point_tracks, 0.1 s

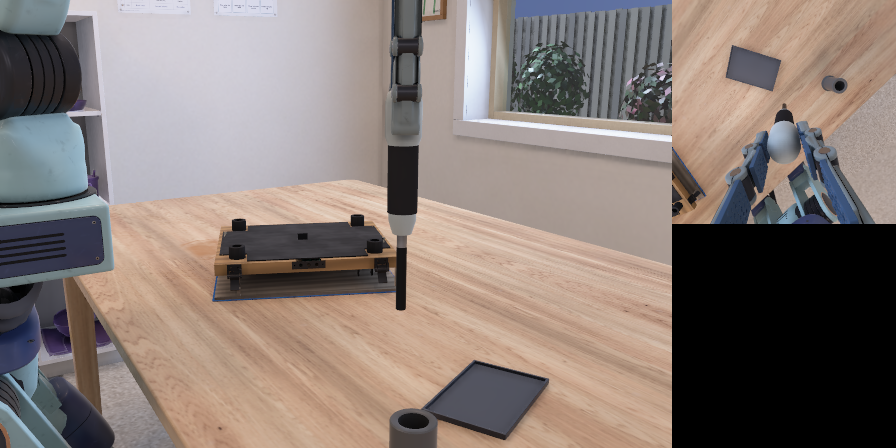R 64 -108 620, 1 97 23, -4 23 -97, 35. Base. Camera 375, -1 -97 -24
0: (405.8, -26.9, 0.593)
1: (401.6, 106.4, 0.647)
2: (405.0, 110.1, 0.594)
base: (0.000, 0.000, 0.000)

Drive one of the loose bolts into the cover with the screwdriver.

0: (401.7, -17.8, 0.644)
1: (398.0, 105.2, 0.694)
2: (400.3, 108.1, 0.650)
